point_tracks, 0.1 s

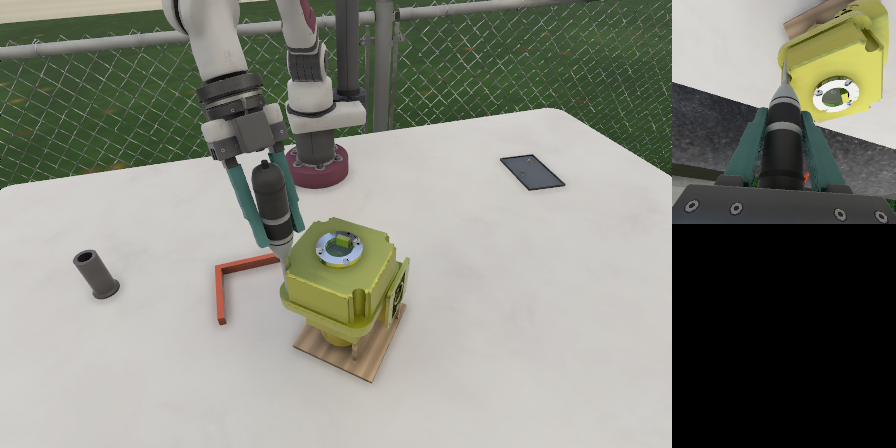R -68 6 451, 27 91 32, 85 -38 37, 36. Camera 561, -4 -76 -65
0: (243.7, 128.9, 0.412)
1: (256.6, 237.3, 0.440)
2: (298.7, 219.4, 0.461)

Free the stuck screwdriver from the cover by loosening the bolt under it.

0: (231.8, 130.1, 0.404)
1: (271.7, 229.8, 0.444)
2: (283.9, 221.0, 0.455)
